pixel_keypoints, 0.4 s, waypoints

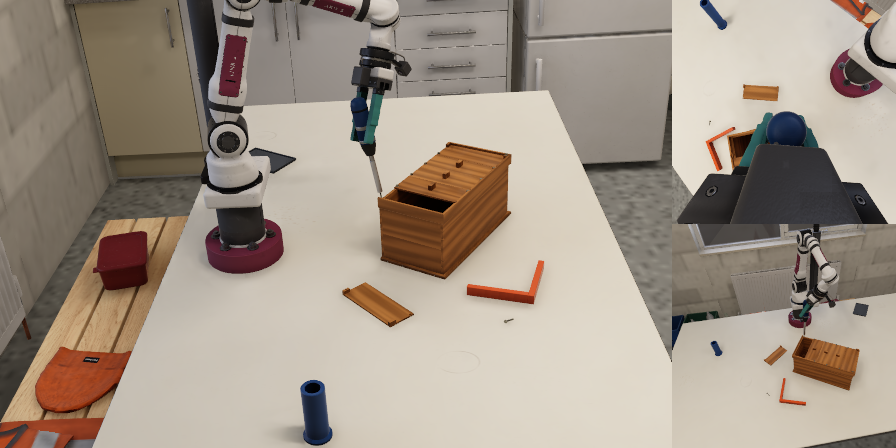R 53 -175 1704, -18 98 11, -59 -19 79, 33. Camera 975, -8 -87 -49

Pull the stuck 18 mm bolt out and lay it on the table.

R532280504530369508522368491
